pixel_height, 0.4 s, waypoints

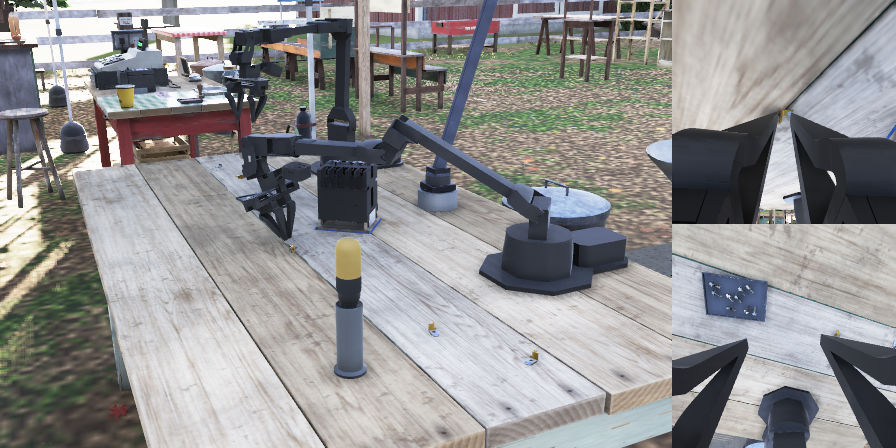R -247 315 1888, -3 100 -2, -69 -1 72, 66. L -116 490 1422, 33 93 -16, 55 -5 84, 11. Camera 525, -1 31 95, 100 2 0

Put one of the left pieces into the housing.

L289241018500500501500
